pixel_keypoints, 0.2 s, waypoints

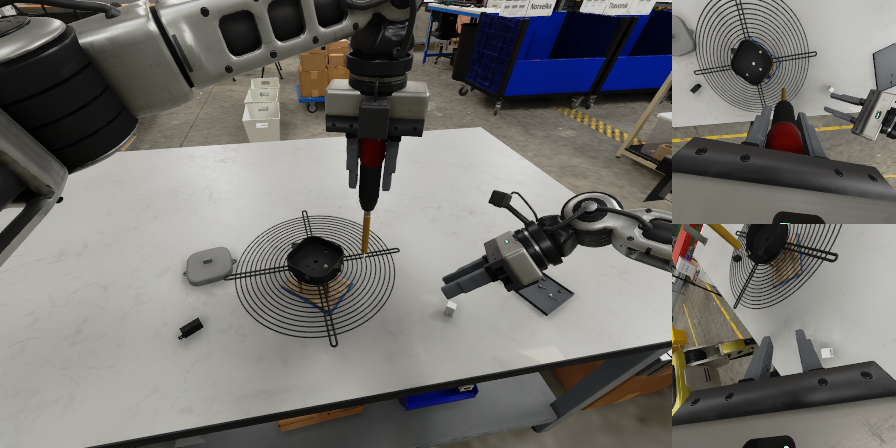R 191 101 483, -74 51 43, 38 -20 90, 33. L 47 -62 402, 1 76 64, 99 9 -12, 35. Base. Head 0 40. Camera 1259, 0 -77 -64

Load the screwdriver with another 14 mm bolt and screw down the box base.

R679525483611597516622584507 L518285527529428511500417531 B500500500 E499500
